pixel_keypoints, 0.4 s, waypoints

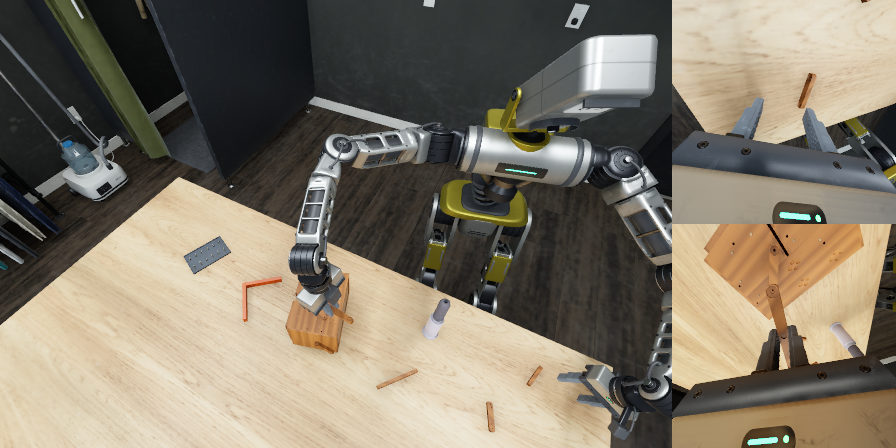R -11 209 814, 24 65 72, 59 -68 43, 13. L 605 419 831, -21 38 90, -65 -74 16, 56. Base. Camera 1000, -3 -62 -78

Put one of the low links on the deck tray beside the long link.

R470607541473641550479634540 L775752522719729520742765518 B500500500
